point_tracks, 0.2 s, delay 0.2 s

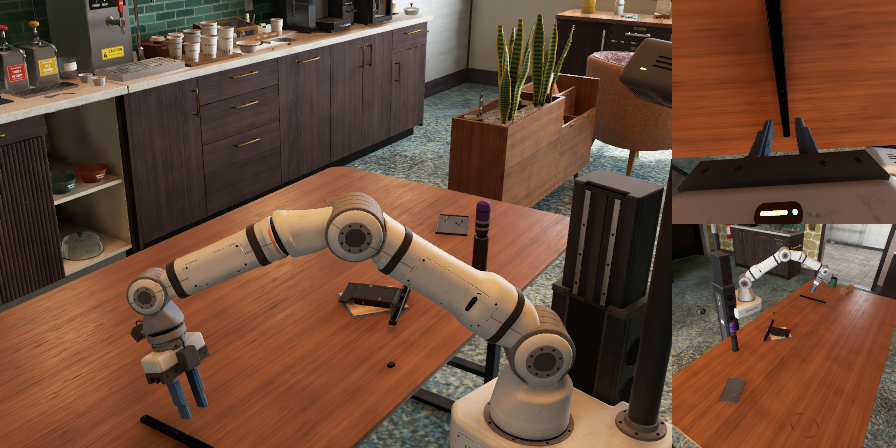R -256 326 1391, 29 94 19, 56 -33 76, 30. Base. Camera 930, 0 -92 -39
0: (170.0, 344.3, 1.368)
1: (182.1, 412.3, 1.372)
2: (201.8, 398.1, 1.410)
base: (0.000, 0.000, 0.000)

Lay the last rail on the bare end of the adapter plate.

0: (163.9, 358.4, 1.391)
1: (163.0, 422.4, 1.414)
2: (182.3, 408.8, 1.451)
